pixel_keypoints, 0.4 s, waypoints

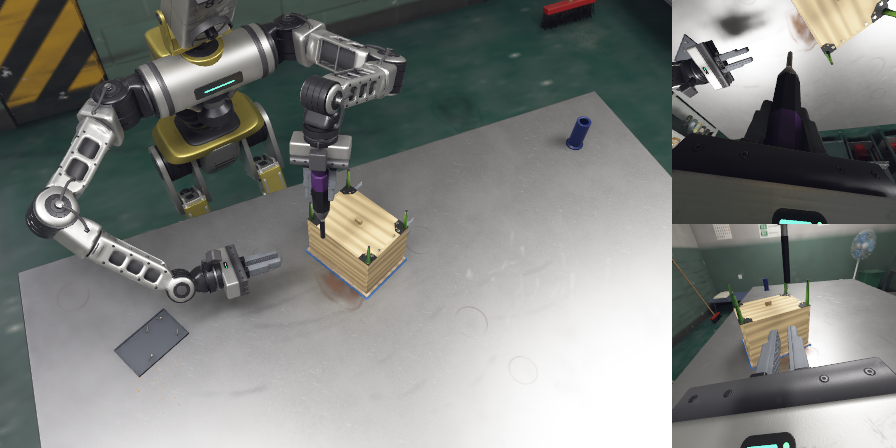R -138 79 1414, 92 -25 29, 38 66 -65, 12. L -31 -62 1258, -3 79 61, 99 10 -8, 34. Base. Camera 2148, -1 -57 -82

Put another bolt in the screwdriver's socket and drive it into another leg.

R370568502425558500426572497 L527384514535463514513461513 B500500500
